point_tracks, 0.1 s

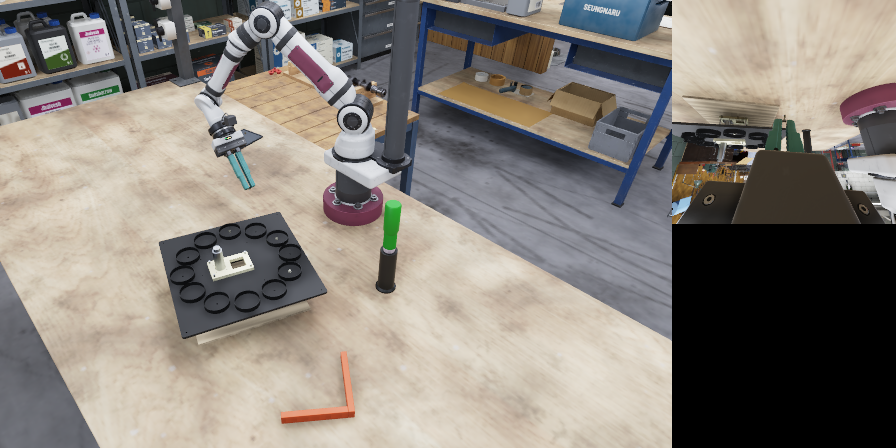R -232 -106 1273, 44 90 -1, 83 -40 39, 6. Camera 810, 1 -79 -61
0: (227.6, 142.2, 1.274)
1: (242.8, 184.8, 1.268)
2: (251.7, 181.2, 1.278)

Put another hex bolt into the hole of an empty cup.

0: (226.0, 150.9, 1.240)
1: (243.8, 192.7, 1.222)
2: (251.9, 189.3, 1.232)
